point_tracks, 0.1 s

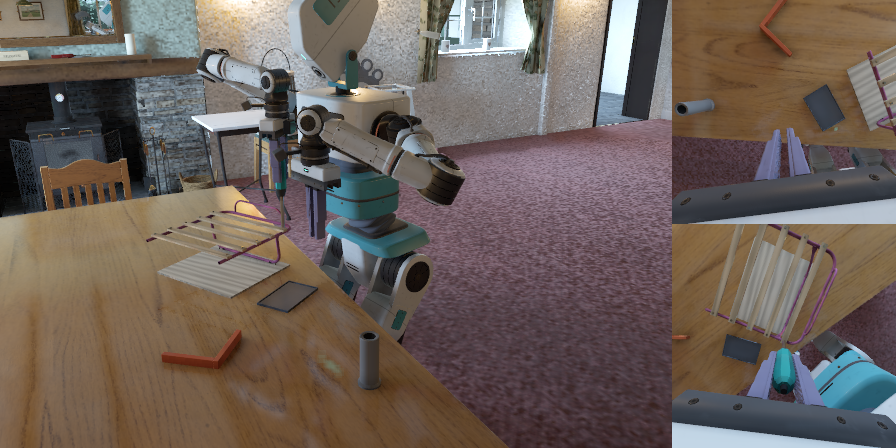R -154 -132 1631, 2 94 35, 36 -33 87, 28. L -43 19 1356, 2 94 35, -60 -27 75, 12. Base. Camera 1477, -2 -94 -35
0: (277.1, 132.5, 1.589)
1: (275.6, 177.6, 1.609)
2: (283.2, 173.1, 1.652)
10: (314.6, 181.1, 1.314)
11: (312.3, 229.4, 1.368)
12: (320.2, 233.1, 1.344)
base: (0.000, 0.000, 0.000)

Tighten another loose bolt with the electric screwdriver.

0: (276.8, 129.4, 1.586)
1: (277.5, 173.4, 1.619)
2: (280.7, 171.6, 1.636)
10: (314.7, 181.3, 1.314)
11: (312.3, 229.5, 1.368)
12: (320.2, 233.2, 1.344)
